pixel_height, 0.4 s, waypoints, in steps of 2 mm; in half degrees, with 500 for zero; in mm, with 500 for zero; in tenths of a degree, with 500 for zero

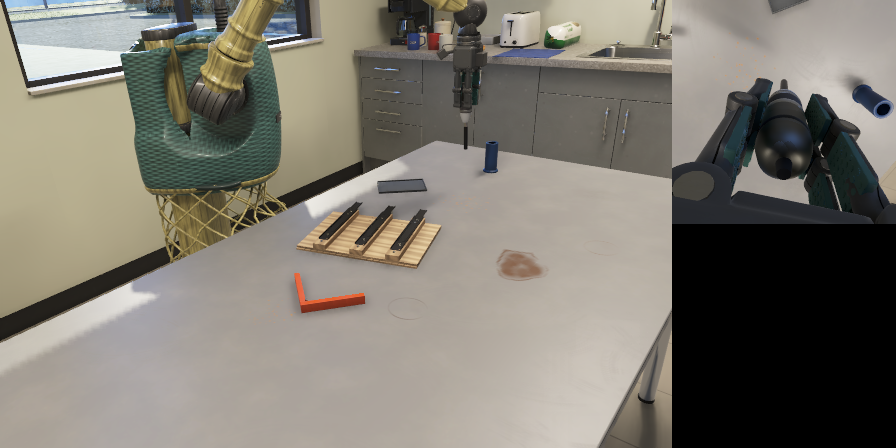R 346 339 1511, -1 100 0, 59 0 81, 33. Base. Camera 1374, -3 42 91, 100 6 0

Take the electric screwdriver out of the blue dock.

R446107519500550501490 B500500500
